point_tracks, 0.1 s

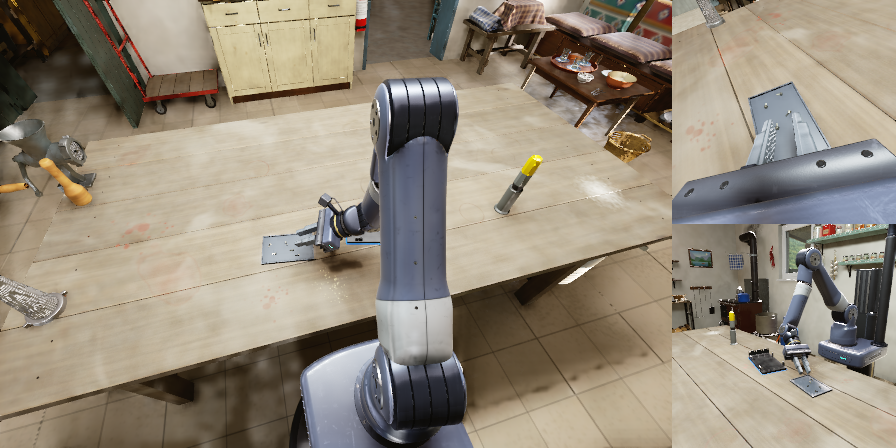R -99 39 788, -84 27 47, 6 -82 57, 24. Base. Camera 689, 0 -62 -78
0: (335.7, 225.6, 0.731)
1: (298.5, 243.6, 0.776)
2: (300.6, 230.1, 0.801)
base: (0.000, 0.000, 0.000)

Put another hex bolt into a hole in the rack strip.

0: (330.4, 231.2, 0.732)
1: (292.3, 247.9, 0.773)
2: (294.8, 235.6, 0.798)
